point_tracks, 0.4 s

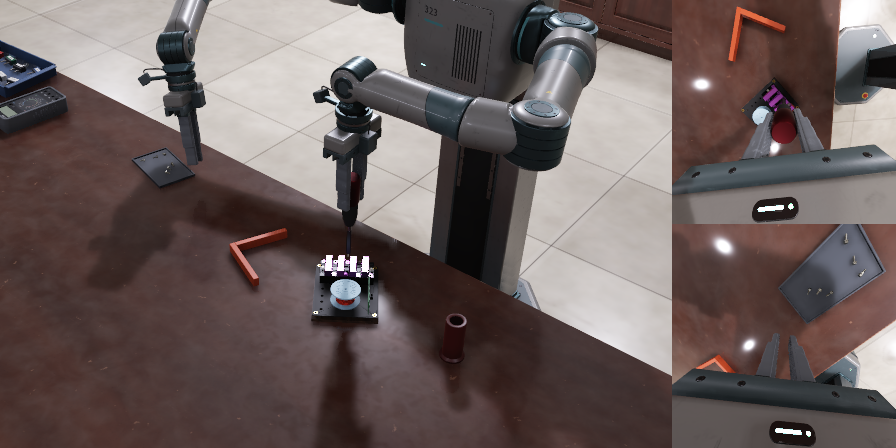R -330 -154 2116, 11 93 36, 23 -38 90, 18. L 29 -51 1782, -2 80 59, 58 -47 66, 38. Base. Camera 1217, 2 -80 -60
0: (185.0, 107.0, 2.073)
1: (190.6, 159.5, 2.100)
2: (196.6, 154.5, 2.133)
10: (351.6, 145.0, 1.711)
11: (357.9, 190.7, 1.801)
12: (341.2, 204.0, 1.763)
base: (0.000, 0.000, 0.000)

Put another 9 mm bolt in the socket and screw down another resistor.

0: (172.3, 99.9, 2.109)
1: (168.9, 150.1, 2.149)
2: (171.3, 143.8, 2.182)
10: (351.5, 144.6, 1.710)
11: (356.4, 191.4, 1.797)
12: (342.6, 202.4, 1.765)
